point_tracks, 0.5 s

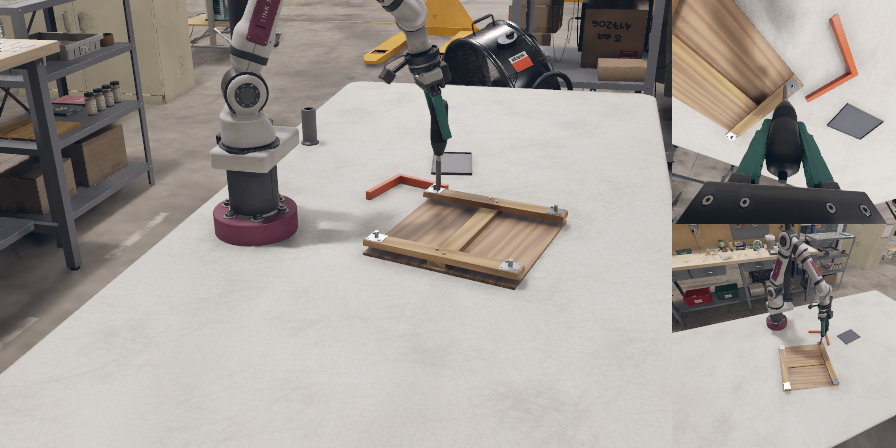R 219 -193 1596, 31 84 45, -20 -40 89, 36. Camera 1419, -4 -91 -41
0: (426.6, 74.7, 1.542)
1: (446.1, 132.9, 1.571)
2: (437.2, 125.0, 1.620)

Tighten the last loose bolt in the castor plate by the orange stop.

0: (426.2, 76.7, 1.542)
1: (445.0, 134.0, 1.576)
2: (437.7, 127.4, 1.617)
